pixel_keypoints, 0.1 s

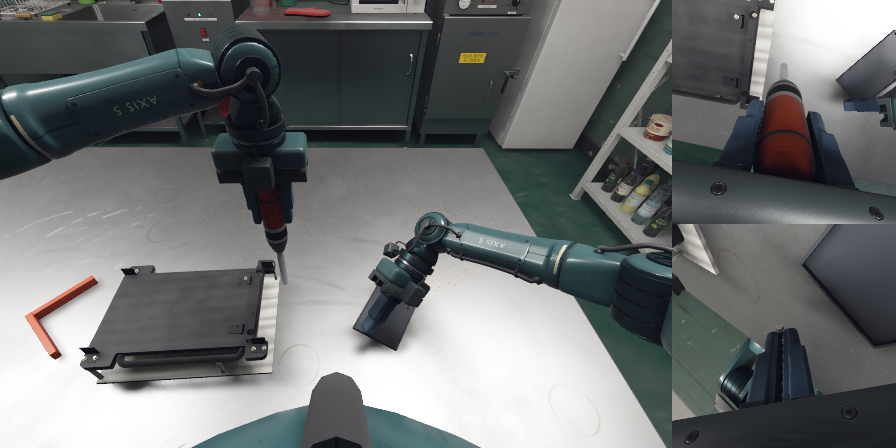R 64 187 597, -56 82 8, 68 41 61, 2. L -93 -15 477, 0 72 70, 100 -2 3, 34. Base. Head 0 44. Camera 1372, 0 -72 -69

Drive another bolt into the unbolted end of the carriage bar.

R576586492528658471533658490 L444391450470501458438501459 B500500500
